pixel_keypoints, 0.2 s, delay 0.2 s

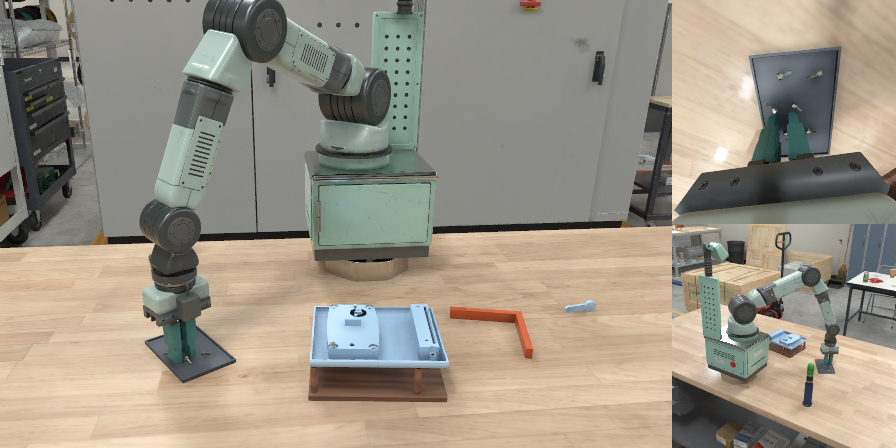R -256 210 1015, -1 94 35, 71 -24 66, 15. Camera 573, 1 -94 -35

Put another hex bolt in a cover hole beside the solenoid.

R341593501
